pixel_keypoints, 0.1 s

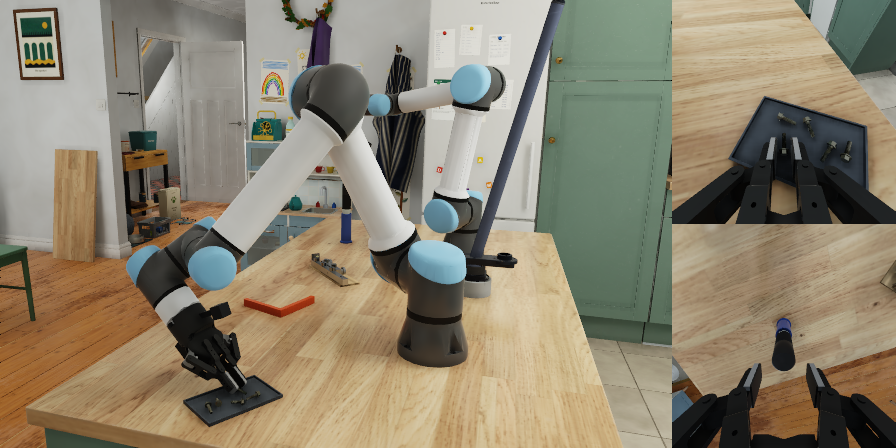R 44 -198 2063, -1 98 22, -60 16 -78, 50. L -192 282 1016, 64 73 -22, -50 18 -85, 16. Camera 522, 1 -98 -21

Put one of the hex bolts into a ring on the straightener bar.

R511371500516418500505421500 L357653500392732507398725494
